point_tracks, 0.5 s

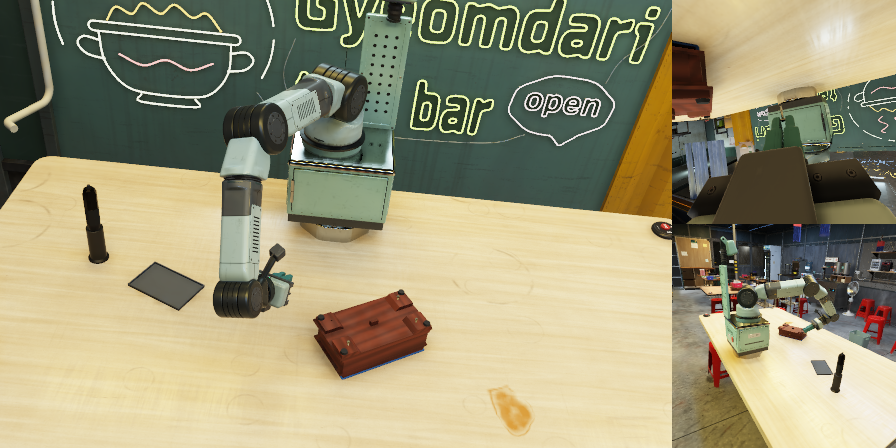R -111 120 1507, 31 -8 95, -91 -32 27, 6. Camera 1917, 9 -79 -61
0: (260.1, 288.5, 1.394)
1: (288.4, 281.3, 1.504)
2: (277.5, 277.2, 1.511)

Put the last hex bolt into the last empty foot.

0: (271.4, 297.8, 1.411)
1: (322.2, 290.9, 1.476)
2: (317.0, 285.1, 1.489)
